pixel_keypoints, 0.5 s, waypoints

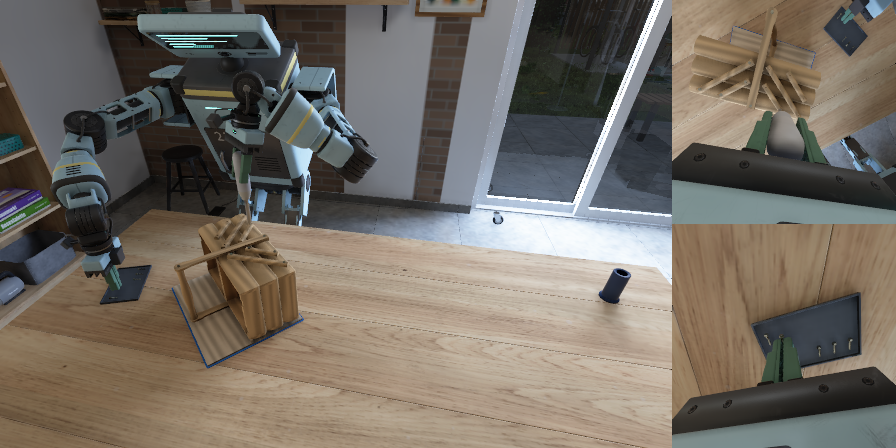R -603 165 991, 0 84 54, -10 -54 84, 2. L -237 -120 896, -20 90 40, -61 -43 67, 33. Base. Camera 1468, 0 -84 -54

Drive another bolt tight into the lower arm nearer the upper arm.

R265536500278595496283584503 L409357503402427491406432516 B500500500
